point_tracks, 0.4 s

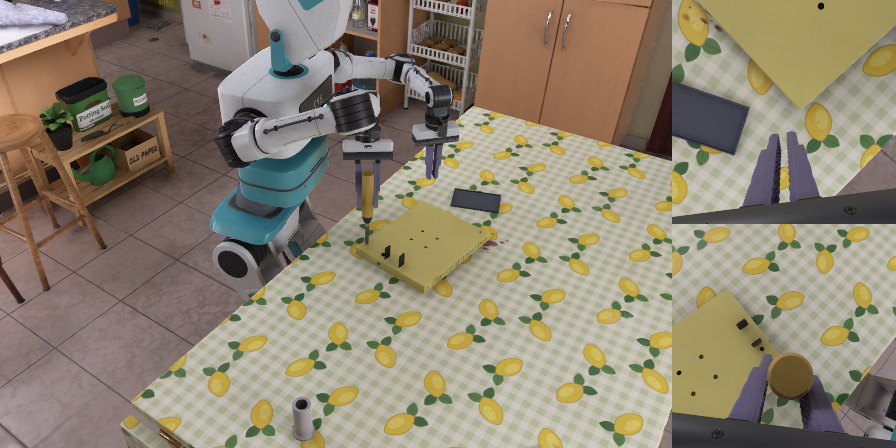R 84 -56 1672, 1 97 24, -100 1 1, 31. L 292 -152 1914, 2 79 61, -98 13 -15, 9. Base. Camera 1153, -2 -79 -61
0: (366.6, 156.9, 1.644)
1: (376.3, 201.7, 1.672)
2: (357.1, 201.9, 1.673)
10: (434.0, 138.6, 1.841)
11: (426.3, 173.6, 1.912)
12: (435.5, 172.5, 1.916)
base: (0.000, 0.000, 0.000)

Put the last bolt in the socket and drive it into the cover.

0: (367.0, 156.9, 1.645)
1: (370.8, 201.8, 1.673)
2: (363.3, 201.9, 1.673)
10: (433.9, 138.6, 1.841)
11: (426.1, 173.6, 1.912)
12: (435.4, 172.4, 1.916)
